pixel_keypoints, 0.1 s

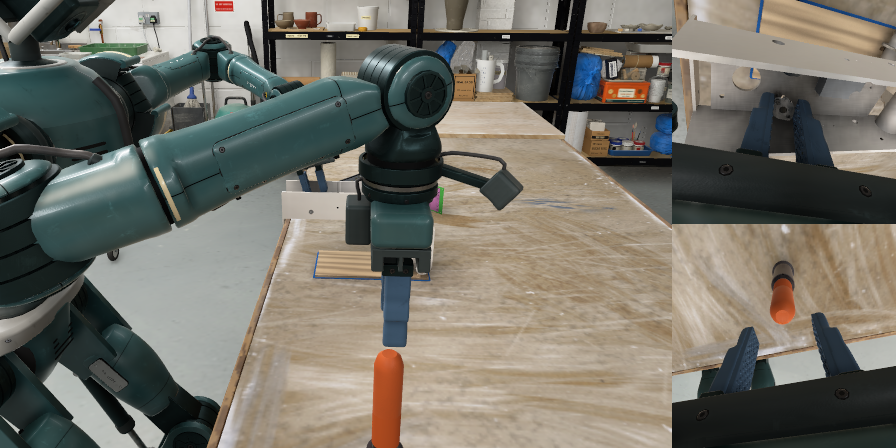R 53 84 529, 0 92 39, -5 39 -92, 50. L -35 -48 1158, 26 92 29, 97 -23 -13, 19. Base. Camera 560, 0 -92 -39

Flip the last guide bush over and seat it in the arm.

L466381500486464501477467499 B500500500
